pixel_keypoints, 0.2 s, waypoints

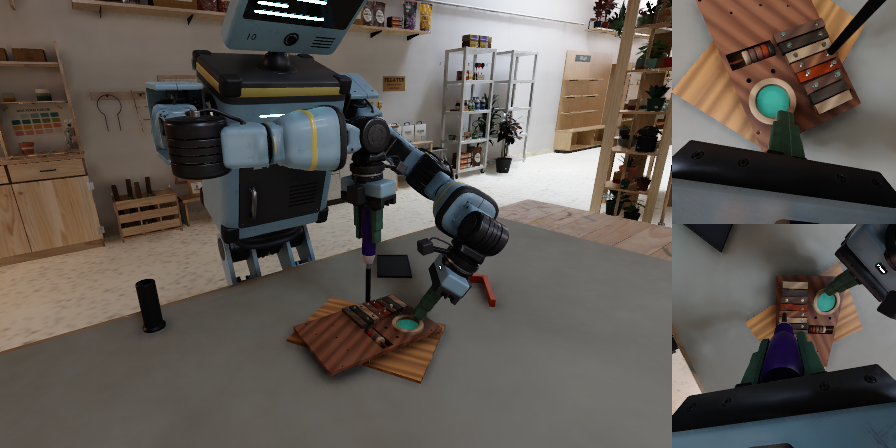R 69 22 800, 5 94 33, 69 21 -69, 34. L 176 185 790, -50 80 32, 12 -31 94, 0. Base. Camera 472, -3 -95 -31

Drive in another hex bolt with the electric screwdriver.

R530432499525511493539518505 L616570505582629510583639503 B500500500
